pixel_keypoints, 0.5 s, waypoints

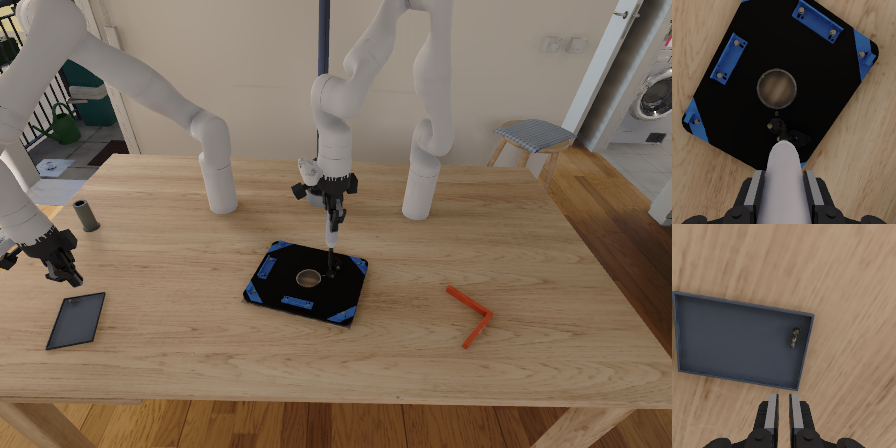R -631 127 887, 12 75 65, -40 -56 73, 8. L -10 -12 915, -4 76 65, -28 -63 72, 30. Camera 783, 4 -77 -64

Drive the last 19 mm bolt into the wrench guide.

R205545526232604523236587529 L497430499494488488496495511
